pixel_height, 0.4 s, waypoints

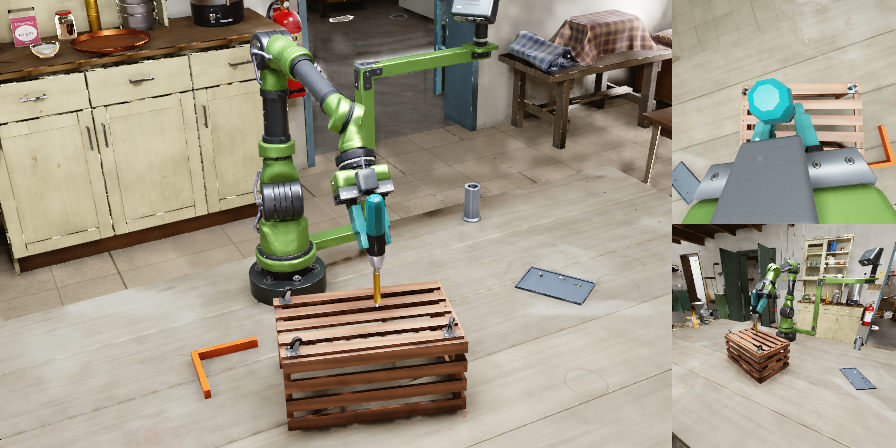R 36 679 1250, 18 79 -58, -96 0 -29, 29. Camera 981, -2 46 89, 100 4 0

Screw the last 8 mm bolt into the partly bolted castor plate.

R332249309499464501471
